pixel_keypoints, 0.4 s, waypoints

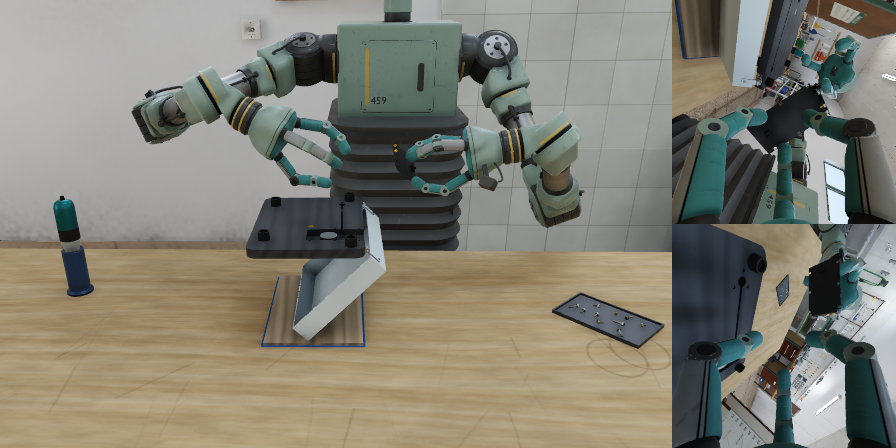R -5 -101 950, 87 48 1, 42 -75 -50, 56, tips 0 -36 147, 31 18 147, -31 18 147. L 143 -109 1017, -97 15 21, -25 -29 -93, 45, tips 0 31 146, 27 -15 146, -27 -15 145. Base. Camera 515, -1 -93 -37

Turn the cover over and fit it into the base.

R438376563499430537505365537t500498500i502501500m497501500 L638374529573367510570380508t500501500i497501500m502501500 B500500500
